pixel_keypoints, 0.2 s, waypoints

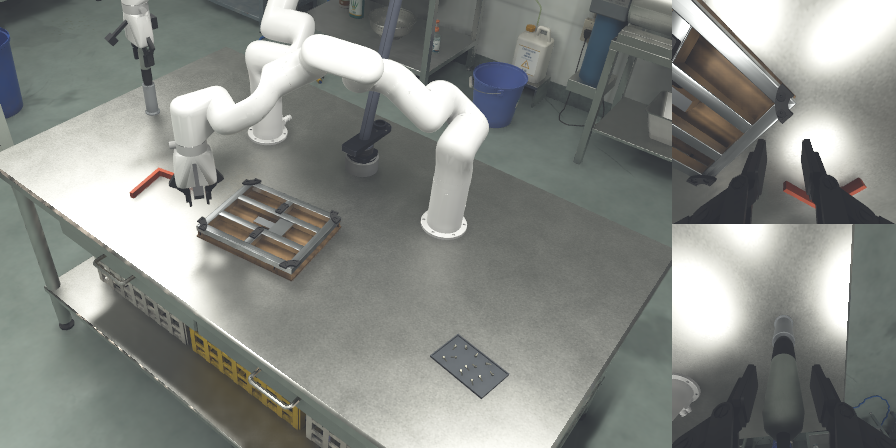R -596 -521 2127, -3 75 66, -65 -52 55, 56. L -355 -74 1767, -3 74 67, -97 14 -20, 37. Camera 1989, 3 -75 -66

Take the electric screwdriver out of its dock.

R302194500311251505305245495 L357400500351458500374454500
